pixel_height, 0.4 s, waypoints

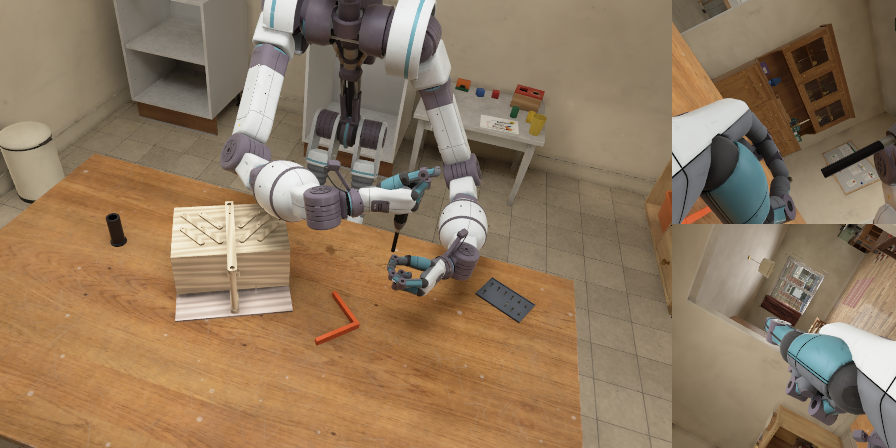R 262 698 1002, 65 -11 75, 75 -3 -66, 0, tips 86 116 98, 32 54 86, 7 46 74. L 208 947 933, -98 -16 8, 9 -2 100, 0, tips 24 -50 133, 28 -65 135, 9 -55 83. Base. Camera 1150, 6 65 75, 100 -8 0

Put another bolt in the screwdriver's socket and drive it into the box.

R422173451499501501500t498501501i500501496m500503496 L391260224496493517500t501498499i500502499m500500500 B500500500
